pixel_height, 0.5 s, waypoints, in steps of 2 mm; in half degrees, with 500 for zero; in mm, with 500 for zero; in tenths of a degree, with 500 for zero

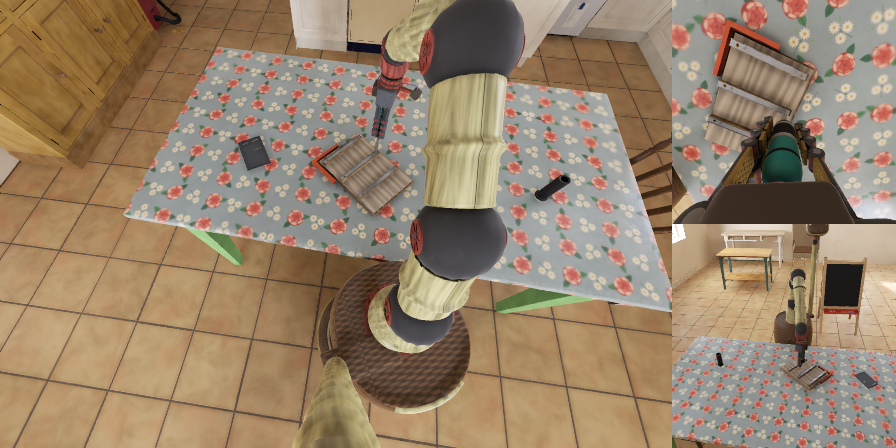R 156 695 672, -1 100 0, 38 0 93, 34. Base. Camera 1623, 0 92 40, 100 0 0

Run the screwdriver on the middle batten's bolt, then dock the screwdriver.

R379128461500500500468 B500500500
